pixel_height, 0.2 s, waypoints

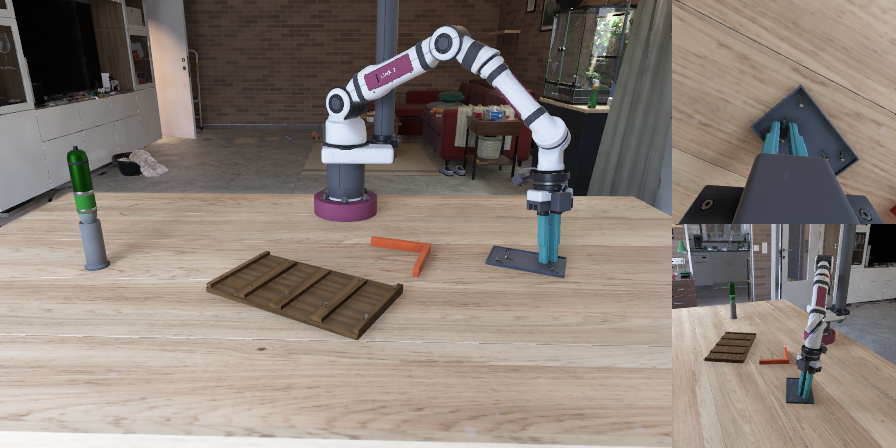R 433 394 892, 5 98 -17, -95 0 -32, 12. Camera 410, 0 34 94, 100 0 0

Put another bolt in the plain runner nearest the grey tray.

R547256015500500500497
